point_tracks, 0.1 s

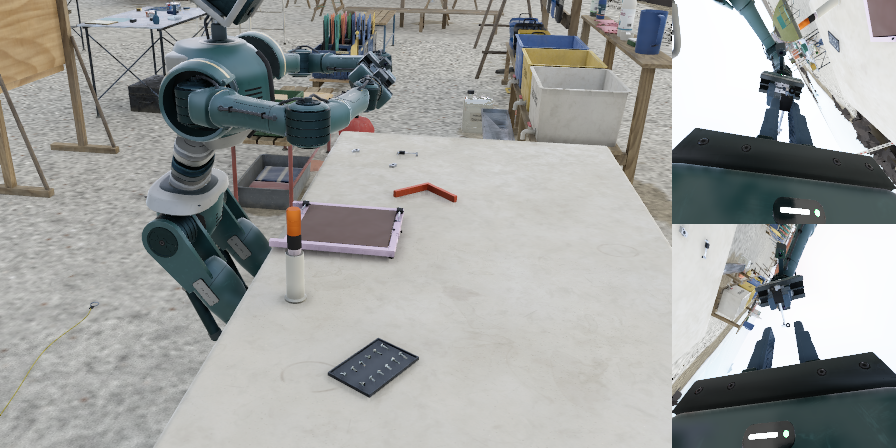R 103 -383 1767, 17 -40 90, -69 -70 -18, 29. L 100 -398 1846, -18 40 -90, 69 70 18, 14. Base. Camera 738, 1 -91 -41
0: (368.4, 86.9, 1.659)
1: (380.4, 83.7, 1.771)
2: (367.8, 70.0, 1.763)
10: (377.1, 69.0, 1.954)
11: (375.8, 82.2, 1.849)
12: (367.4, 73.0, 1.843)
base: (0.000, 0.000, 0.000)

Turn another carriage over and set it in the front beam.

10: (377.1, 69.0, 1.954)
11: (374.1, 80.3, 1.848)
12: (369.1, 74.9, 1.845)
base: (0.000, -0.023, 0.000)
